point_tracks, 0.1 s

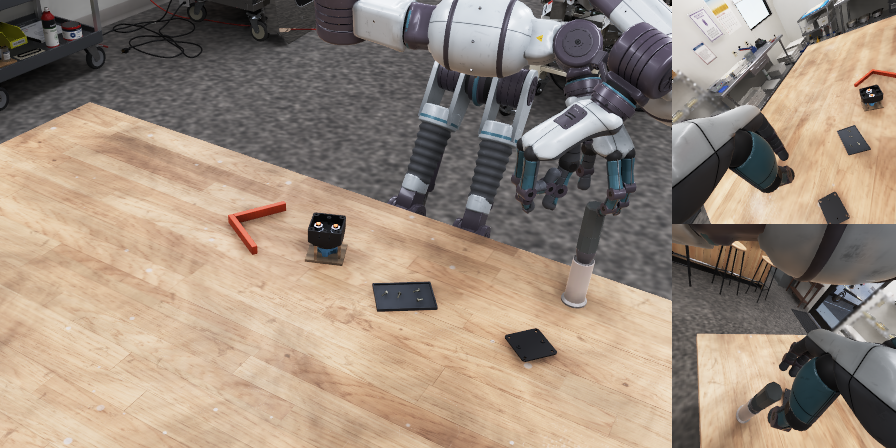R 456 -55 1352, -2 84 54, 23 53 -82, 66, tips 21 15 153, 34 101 155, 9 101 155. L 312 -37 1186, -3 83 56, 95 -16 28, 4, tips 22 -41 154, 24 -76 155, 9 -54 93. Base. Camera 1699, 3 -83 -56
0: (611.1, 129.3, 1.288)
1: (584.1, 179.8, 1.387)
2: (609.1, 204.2, 1.317)
3: (0.021, 0.015, 0.153)
4: (0.034, 0.101, 0.155)
5: (0.009, 0.101, 0.155)
10: (553.6, 128.7, 1.119)
11: (545.8, 197.8, 1.189)
12: (532.3, 200.1, 1.183)
13: (0.022, -0.041, 0.154)
14: (0.024, -0.076, 0.155)
15: (0.009, -0.054, 0.093)
base: (0.000, 0.000, 0.000)

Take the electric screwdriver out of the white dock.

0: (610.0, 144.3, 1.308)
1: (583.1, 193.9, 1.406)
2: (608.0, 218.1, 1.335)
3: (0.022, 0.015, 0.153)
10: (553.7, 128.7, 1.119)
11: (545.8, 197.9, 1.189)
12: (532.4, 200.2, 1.183)
